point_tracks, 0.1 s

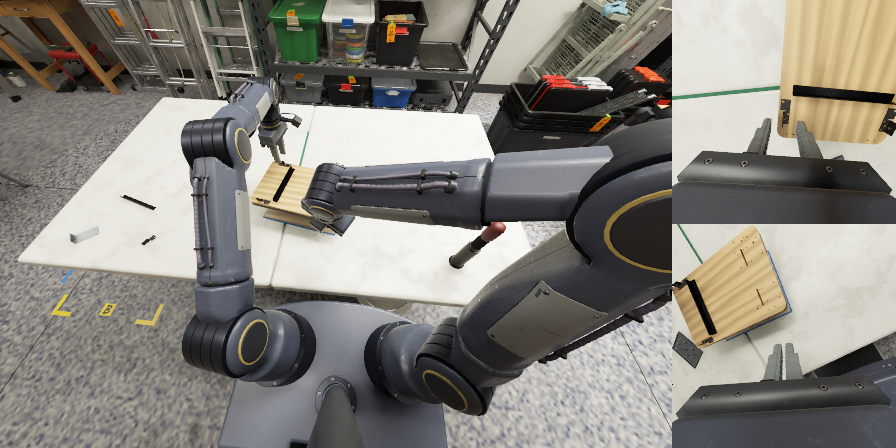R -24 -6 575, -7 21 98, 81 59 -7, 4. L -201 -247 804, 0 52 85, -28 82 -50, 35. Base. Camera 694, 0 -52 -85
0: (327.2, 207.9, 0.458)
1: (321.8, 218.0, 0.576)
2: (329.5, 223.6, 0.575)
10: (270.7, 124.2, 0.702)
11: (275.8, 159.4, 0.790)
12: (282.1, 149.2, 0.818)
base: (0.000, 0.000, 0.000)

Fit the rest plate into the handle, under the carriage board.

0: (327.2, 207.9, 0.459)
1: (321.5, 217.7, 0.577)
2: (329.9, 223.9, 0.575)
10: (269.3, 119.6, 0.689)
11: (274.4, 156.1, 0.777)
12: (280.9, 145.7, 0.805)
